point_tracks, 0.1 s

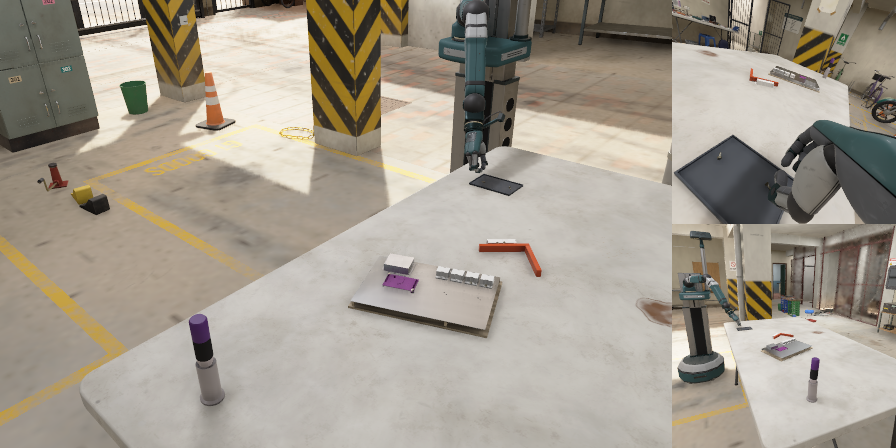R 486 -173 1895, 34 90 25, -58 41 -70, 2, tips 18 35 106, 18 59 108, 7 44 74. Base. Camera 815, -4 -88 -48
0: (470.8, 137.2, 1.865)
1: (482.3, 170.0, 1.903)
2: (479.7, 172.3, 1.887)
3: (0.018, 0.035, 0.106)
4: (0.018, 0.059, 0.108)
5: (0.007, 0.044, 0.074)
base: (0.000, 0.000, 0.000)

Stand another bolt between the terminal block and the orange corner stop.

0: (471.5, 141.8, 1.876)
1: (483.5, 174.3, 1.912)
2: (480.8, 176.7, 1.897)
4: (0.018, 0.058, 0.108)
